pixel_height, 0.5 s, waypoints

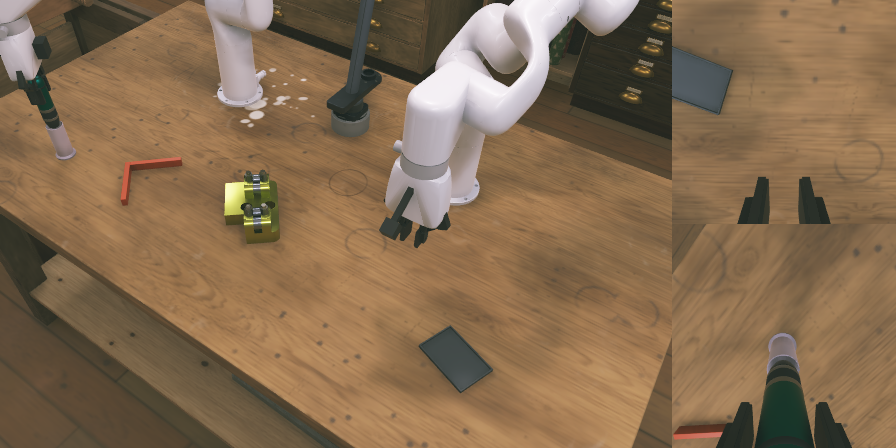R -667 755 1145, 1 100 2, -11 -2 99, 43. L 141 756 712, 0 100 0, -83 0 56, 21. Camera 947, 0 72 69, 100 -1 0

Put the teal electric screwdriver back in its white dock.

R035084201500500500513 L413229191
